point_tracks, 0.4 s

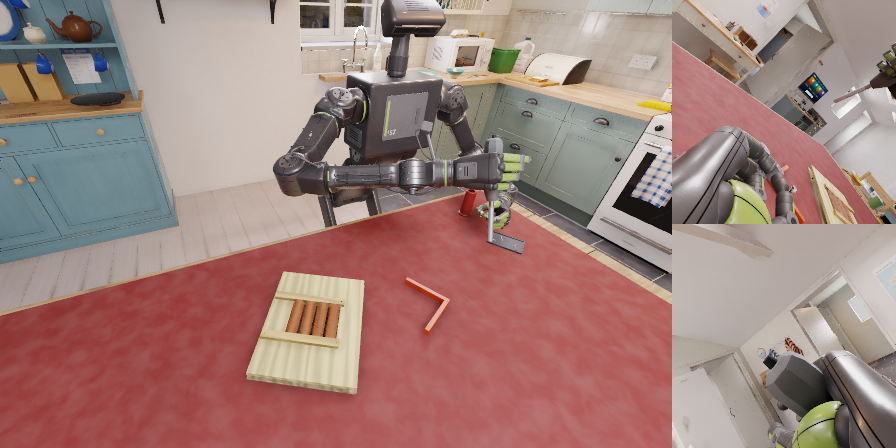R 392 -135 680, 95 -10 30, 31 12 -94, 2, tips 15 39 122, 17 68 124, 6 43 77, -10 38 74, -22 36 71. L 446 -24 974, -95 20 -23, -30 -53 79, 0, tips 18 -41 106, 19 -53 108, 7 -44 63, -10 -43 56, -22 -42 51. Base. Camera 681, 3 -81 -58
0: (470.2, 163.3, 0.645)
1: (511.5, 161.2, 0.691)
2: (520.1, 160.5, 0.670)
3: (0.015, 0.039, 0.122)
4: (0.017, 0.068, 0.124)
5: (0.006, 0.043, 0.077)
6: (-0.010, 0.038, 0.074)
7: (-0.022, 0.036, 0.071)
10: (510.4, 207.8, 1.002)
11: (476.5, 213.5, 0.982)
12: (480.8, 216.8, 0.966)
13: (0.018, -0.041, 0.106)
14: (0.019, -0.053, 0.108)
15: (0.007, -0.044, 0.063)
16: (-0.010, -0.043, 0.056)
17: (-0.022, -0.042, 0.051)
base: (0.000, 0.000, 0.000)

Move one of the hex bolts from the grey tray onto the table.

0: (470.3, 162.9, 0.644)
1: (511.7, 161.1, 0.690)
2: (519.8, 160.4, 0.670)
3: (0.016, 0.044, 0.121)
4: (0.016, 0.068, 0.124)
5: (0.006, 0.042, 0.073)
6: (-0.010, 0.041, 0.065)
7: (-0.021, 0.039, 0.060)
10: (511.5, 211.3, 0.977)
11: (476.8, 216.2, 0.956)
12: (481.3, 219.4, 0.939)
13: (0.019, -0.049, 0.101)
14: (0.020, -0.046, 0.103)
15: (0.007, -0.044, 0.064)
16: (-0.010, -0.043, 0.057)
